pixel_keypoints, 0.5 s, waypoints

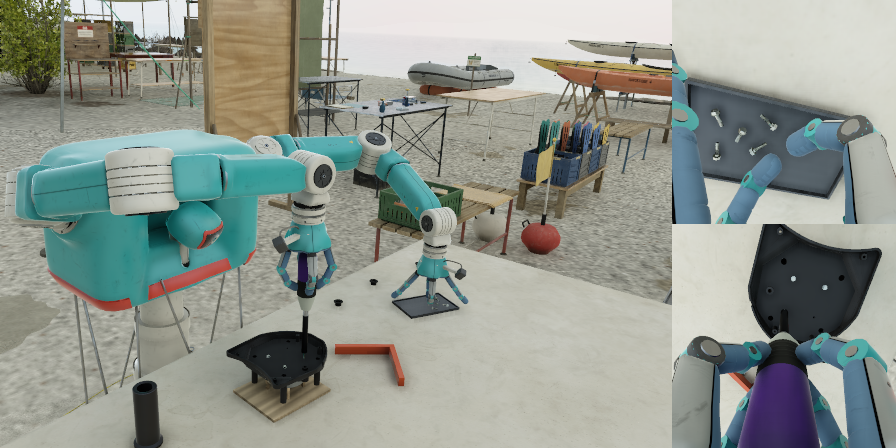R -54 112 1062, -4 95 32, -26 -32 91, 28, tips 0 -22 120, 20 0 119, 0 19 119, -21 0 120. L 239 197 1483, -5 95 32, -9 31 -95, 11, tips 0 12 111, 91 0 113, 0 -12 111, -90 0 114. Base. Camera 675, 5 -95 -32

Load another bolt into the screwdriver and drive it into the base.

R470499502472597509467586496t500525484i465495473m500470479r535495473 L596548500592617498591608502t500500500i504500496m500501500r496500497 B500500500
